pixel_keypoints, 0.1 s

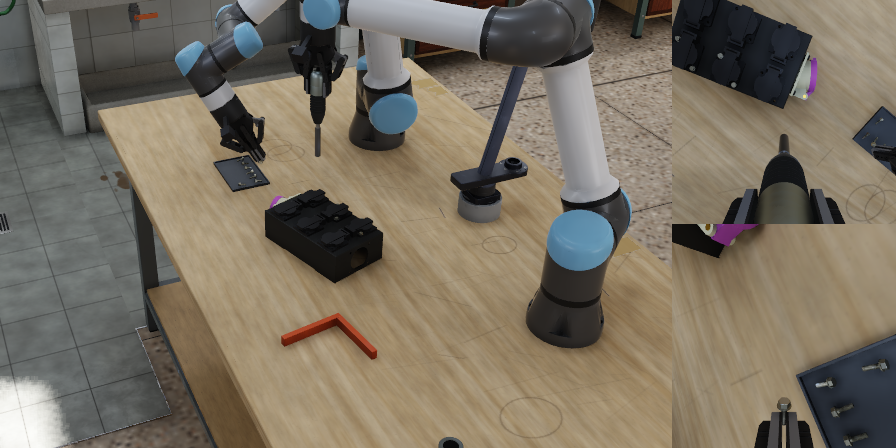R -191 -173 2259, 52 76 39, -85 41 33, 2. L -40 -303 2027, -1 84 54, -90 -25 36, 34. Camera 1946, 2 -83 -55

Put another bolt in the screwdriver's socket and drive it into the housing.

R394336500426391498422396496 L481212500472287499490293501
